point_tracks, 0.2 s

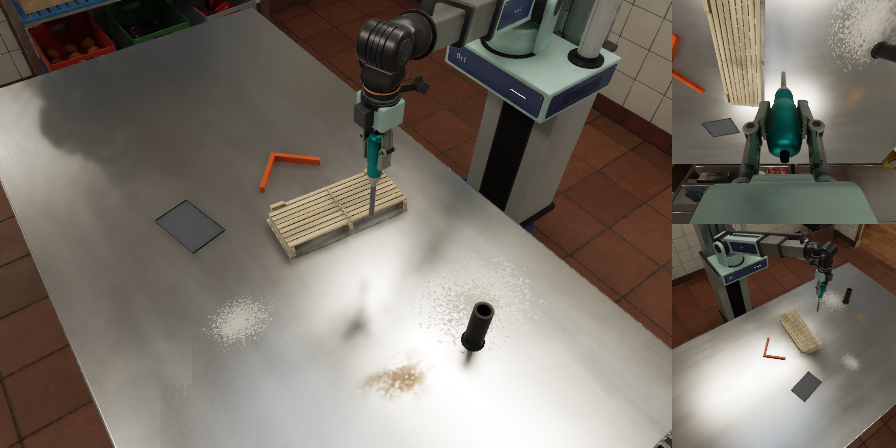R 76 -130 1040, -1 67 75, 60 60 -53, 34. Base. Camera 987, 0 -66 -75
0: (379.4, 101.4, 0.951)
1: (366.1, 146.8, 1.054)
2: (384.4, 161.9, 1.026)
base: (0.000, 0.000, 0.000)

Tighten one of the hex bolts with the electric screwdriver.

0: (357.1, 90.8, 0.986)
1: (349.1, 136.0, 1.089)
2: (360.7, 148.9, 1.064)
